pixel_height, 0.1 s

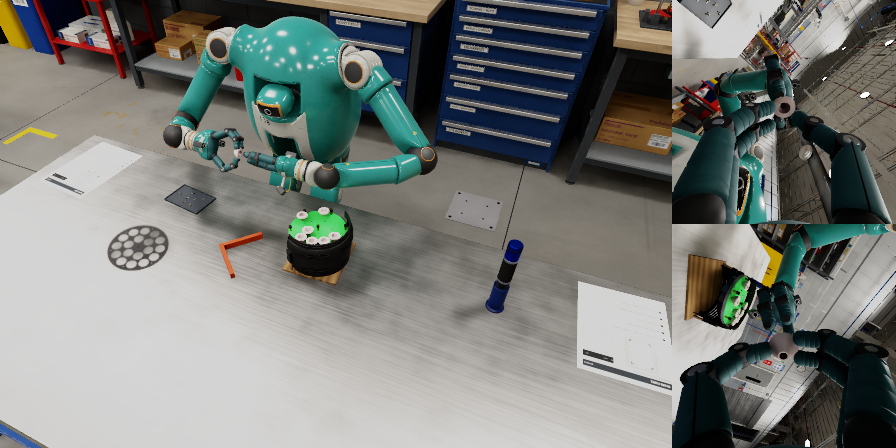R -283 766 1155, 91 0 -41, 21 -87 46, 21, tips 0 -21 129, 12 17 130, -12 17 130. L -250 769 1141, -94 -6 34, -20 -72 -66, 18, tips 0 18 145, 12 -16 147, -12 -17 147. Base. Camera 1007, 0 67 74, 100 1 0

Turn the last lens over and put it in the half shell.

R239152241500500500485t500502499i500498499m500497498 L250156238500500500499t500500500i500500500m500500500 B500500500
